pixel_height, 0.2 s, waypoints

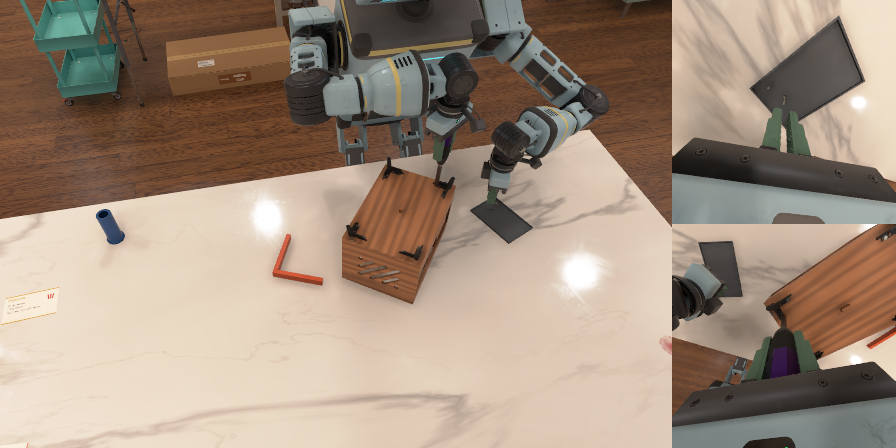R 248 802 904, 1 100 0, -70 1 -72, 29. L 427 1027 966, 0 100 0, -26 0 -97, 9. Base. Camera 1082, -1 76 65, 100 1 0

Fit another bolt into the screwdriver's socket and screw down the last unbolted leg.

R441152277500501501471 L491196056500500500501 B499500500
